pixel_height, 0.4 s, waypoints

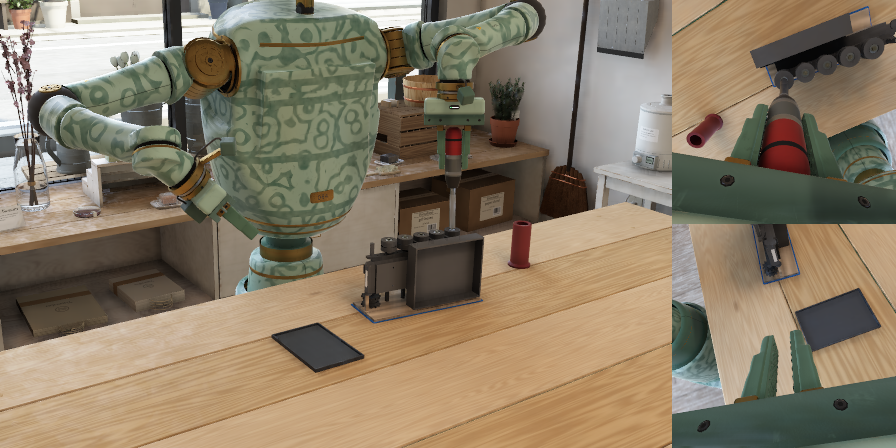R -143 484 1377, 64 71 28, 40 0 -92, 14. L 228 419 1588, 3 99 -11, -99 4 12, 31. Base. Camera 680, 0 32 95, 100 -1 0

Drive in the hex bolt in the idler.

R247228197 L453162262507500501469 B500500500
